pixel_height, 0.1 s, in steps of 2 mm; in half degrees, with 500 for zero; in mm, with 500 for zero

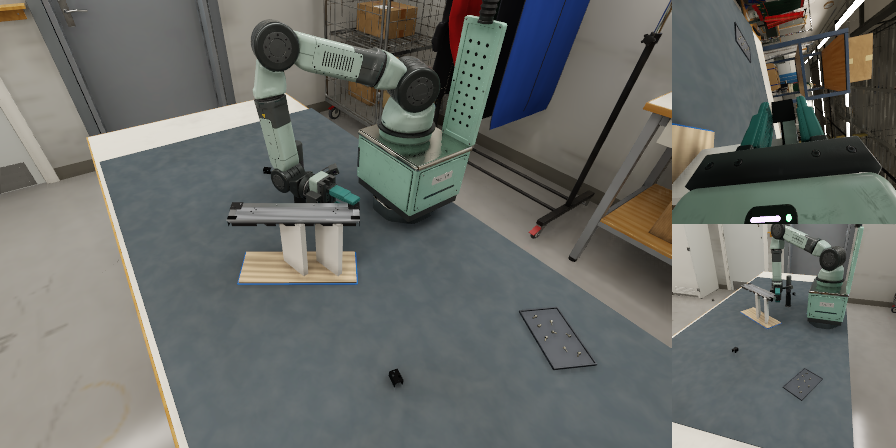R 42 546 710, 77 -1 -64, -1 -100 0, 36. Camera 1482, 0 65 76, 100 0 0

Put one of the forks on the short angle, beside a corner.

R353204468501493501500
